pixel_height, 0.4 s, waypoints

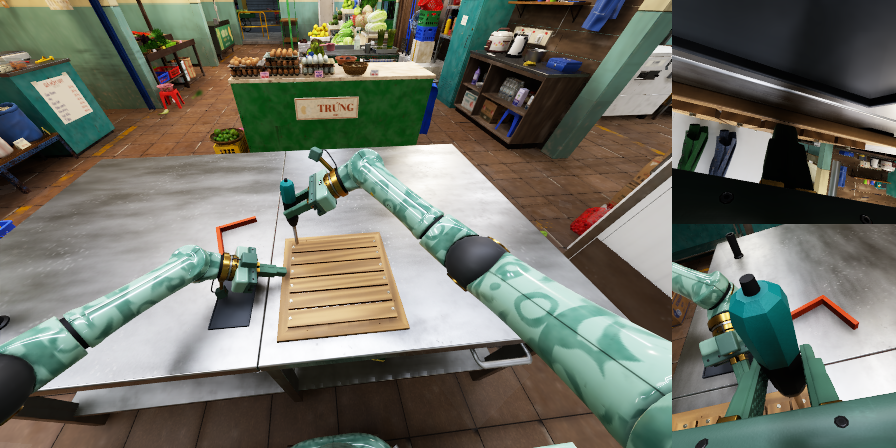R -117 377 433, -86 50 -6, -7 1 100, 32. L -150 529 341, 83 50 23, -27 0 96, 0. Base. Head -6 45. Camera 561, 0 71 71, 100 0 0

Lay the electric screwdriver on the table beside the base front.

R285206183500501500490 L281272029500500500501 B500500500
